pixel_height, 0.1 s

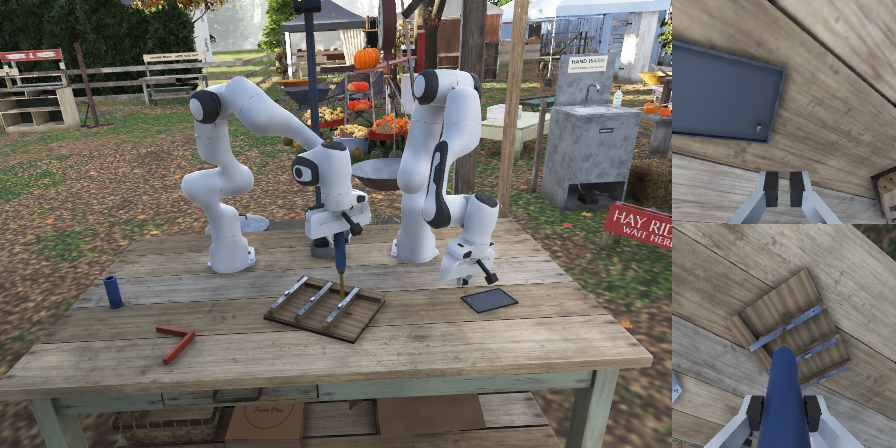R -18 544 1199, 1 100 -1, -86 0 -51, 32. L 361 724 1242, -17 98 4, -84 -13 -53, 9. Camera 798, -2 38 93, 100 5 0

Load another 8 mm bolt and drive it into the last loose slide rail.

R339240255500500500468 L467283061490521495501
